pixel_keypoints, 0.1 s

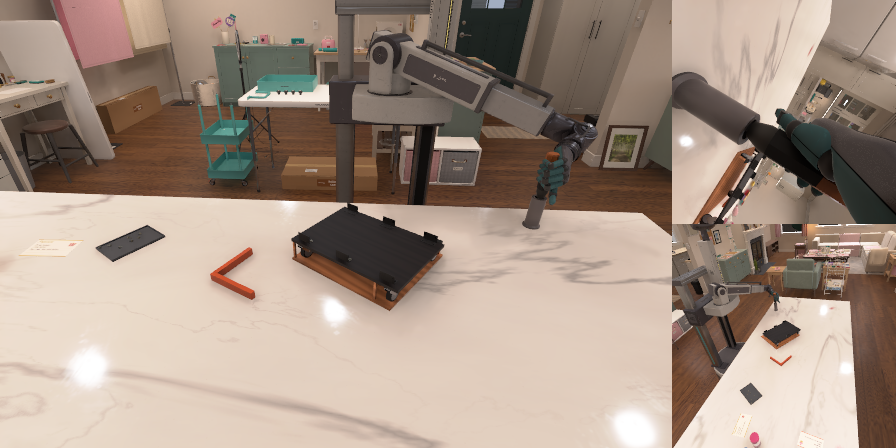R 528 -116 1005, -95 28 10, 9 59 -80, 0, tips 65 96 79, 21 40 86, 5 32 79, -11 31 74, -28 37 71. Base. Camera 573, -1 -86 -52

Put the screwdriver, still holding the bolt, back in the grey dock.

R735418502688435502692440502t499499502i500499494m500500493r500500495l500499498
